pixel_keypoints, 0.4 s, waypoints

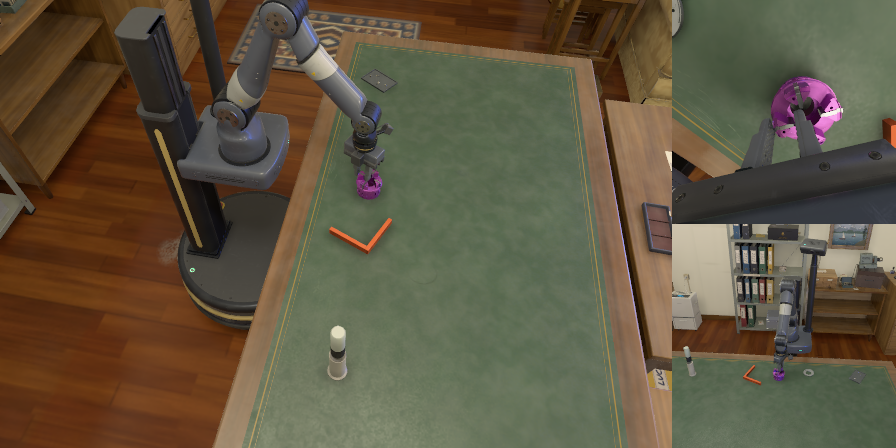R 80 -150 1536, -1 59 81, 81 47 -34, 27. Base. Camera 1205, 0 -59 -80

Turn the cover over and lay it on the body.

R527381499518417500534429498
